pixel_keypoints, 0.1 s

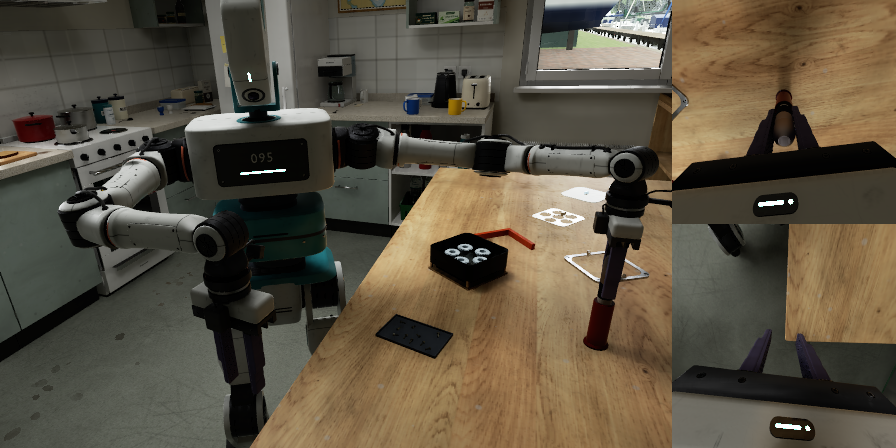R -152 255 759, 5 92 39, 88 15 -46, 46. L 555 130 938, 4 92 38, -37 37 -85, 30. Base. Camera 650, -5 -92 -39

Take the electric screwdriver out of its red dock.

L780514500770605496767583504 B500500500
